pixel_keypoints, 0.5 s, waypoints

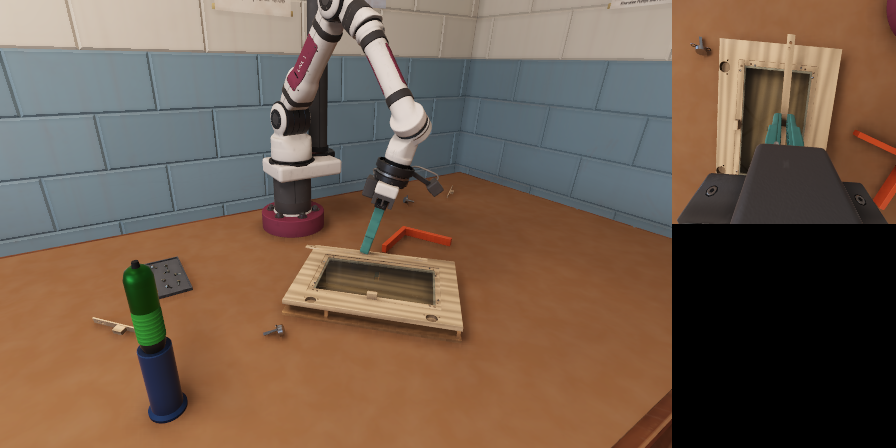R 60 42 733, -28 88 38, 21 -33 92, 7. Camera 426, 2 -91 -40

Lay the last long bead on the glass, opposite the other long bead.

R564460567543540565545536555
